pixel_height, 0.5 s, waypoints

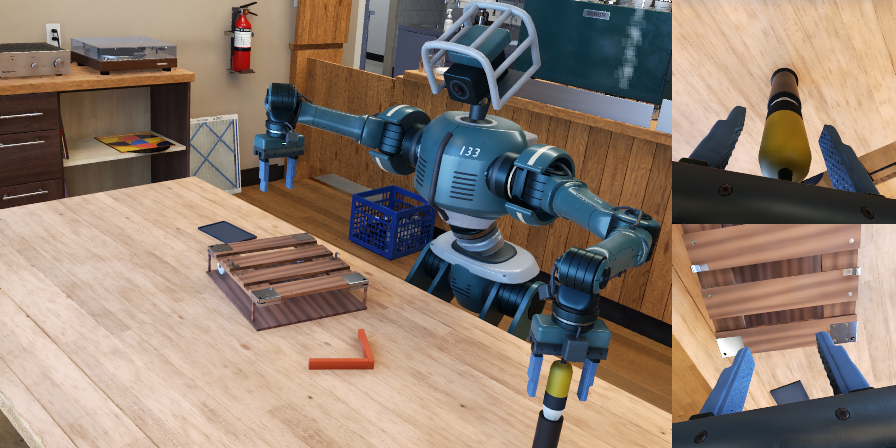R -95 551 1659, 0 100 -1, -82 -1 -58, 59. L 407 640 1002, 0 100 -1, 100 0 -3, 70. Base. Camera 803, 3 36 93, 100 -8 0

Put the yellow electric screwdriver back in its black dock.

R276184252 L566346243501500501500 B500500500
